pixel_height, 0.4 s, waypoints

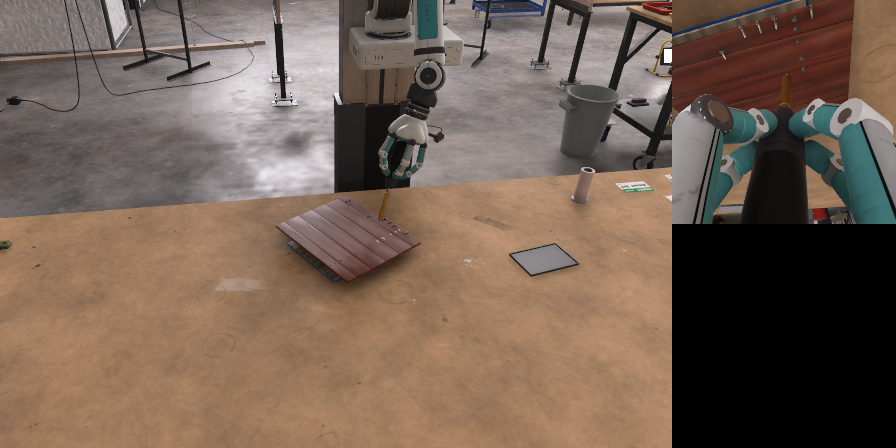R 150 659 1215, -32 91 -27, -42 -39 -82, 26, tips 0 -22 145, 19 -7 144, 12 16 145, -12 18 145, -22 -7 145. Base. Camera 864, 0 56 83, 100 0 0

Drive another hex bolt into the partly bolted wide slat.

R386174210491569470486t498522487i481501490m490487491r510467476l533513472 B500500500
